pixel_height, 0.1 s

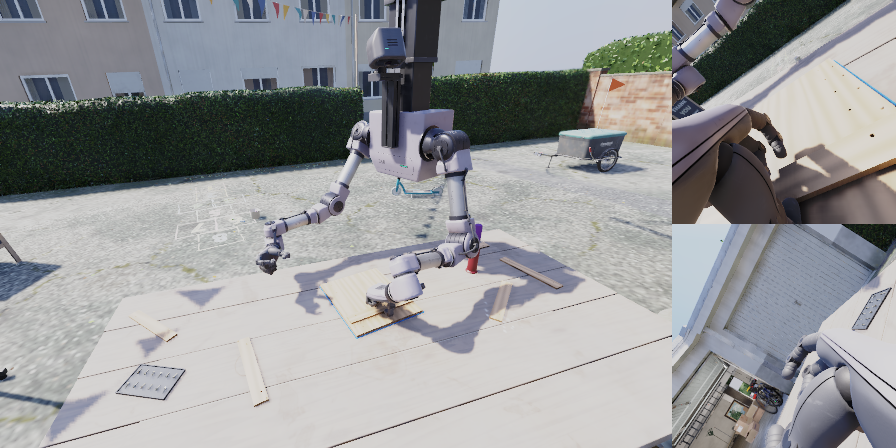R -226 542 911, 68 -15 -72, -72 1 -69, 30, tips 15 16 109, 24 78 110, 5 44 74, -11 40 66, -27 38 59. L 123 718 861, -8 98 16, 55 18 -81, 26, tips 15 -18 109, 23 -74 110, 5 -44 74, -11 -40 66, -27 -38 60. Base. Camera 734, -2 41 91, 100 5 0

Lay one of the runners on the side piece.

R277260192500500500501t500501500i500501500m500500500r500500500l500500500 L379307015500500500499t500500500i500500500m500500500r500500499l500500500
